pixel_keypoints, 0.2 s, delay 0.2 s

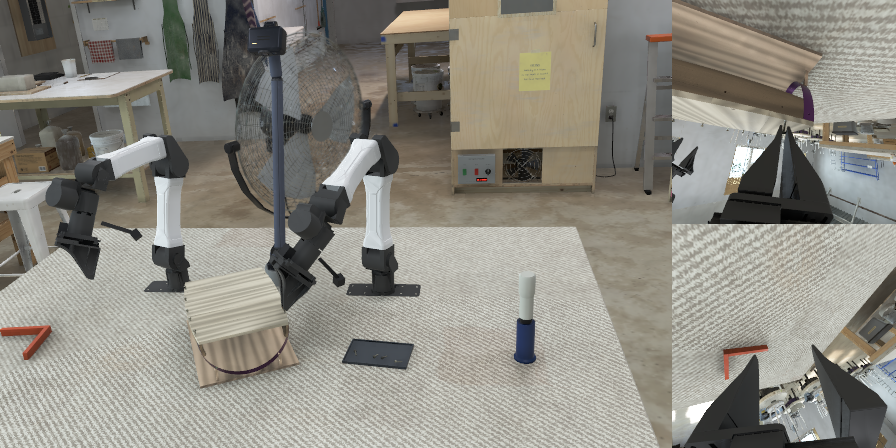R -599 123 1614, -15 98 -12, 41 -4 -91, 69. L -111 184 1498, -60 80 -4, 43 29 -85, 6. Camera 852, -8 -92 -37

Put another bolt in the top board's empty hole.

L481558500452624502448619498
